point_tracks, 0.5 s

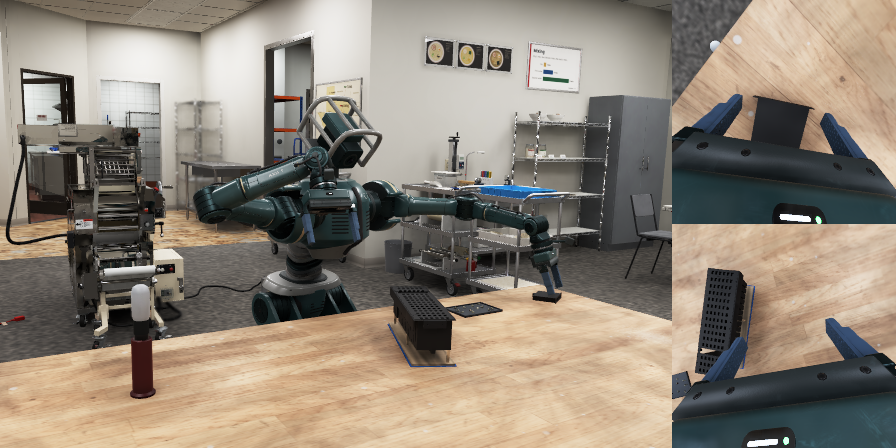R -4 34 1452, 19 93 -32, -91 4 -42, 110. L 707 204 1937, 28 96 -5, -53 11 -84, 110. Base. Camera 502, 2 -99 -14
0: (324.0, 191.9, 1.490)
1: (357.1, 235.7, 1.479)
2: (308.3, 238.5, 1.425)
10: (543.0, 250.5, 1.944)
11: (549.3, 290.2, 1.883)
12: (558.1, 282.4, 1.992)
base: (0.000, 0.000, 0.000)

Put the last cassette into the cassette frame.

0: (324.0, 192.1, 1.490)
1: (357.1, 235.9, 1.479)
2: (308.3, 238.7, 1.425)
10: (546.1, 258.5, 1.939)
11: (552.1, 298.6, 1.883)
12: (560.0, 290.4, 1.987)
